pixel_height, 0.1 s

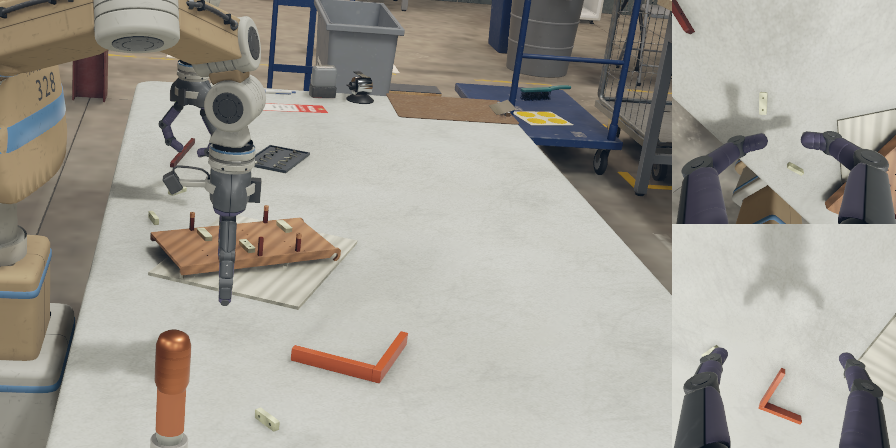R -94 607 1362, 0 100 0, -11 0 99, 126, tips 0 -74 146, 0 74 147. L -215 650 1977, 0 100 -1, 88 -1 -48, 34, tips 0 26 130, 0 -25 131. Base. Camera 739, 3 36 93, 100 -9 0

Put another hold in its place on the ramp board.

R223270132500500500500t500500500i500500500 L182153079501513500500t500500500i500500500 B500500500
